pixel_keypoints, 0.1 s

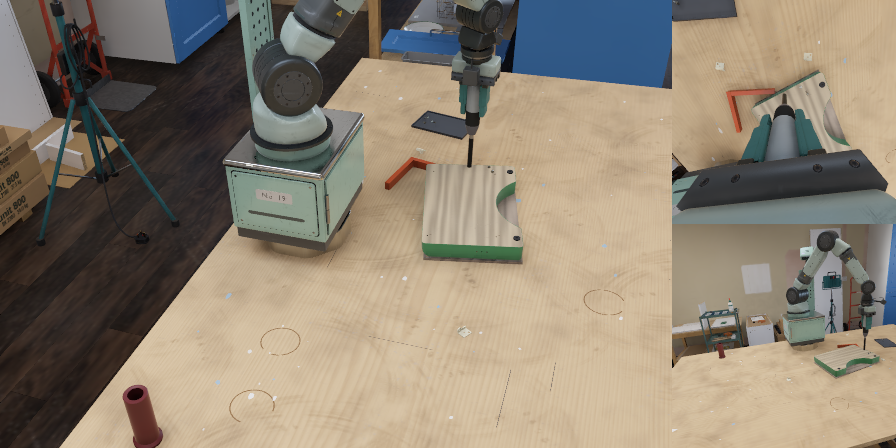R 306 -257 1694, 6 79 61, 91 22 -37, 32. Camera 1749, -5 -81 -58

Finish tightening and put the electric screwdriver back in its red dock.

R638253501630327497640329504
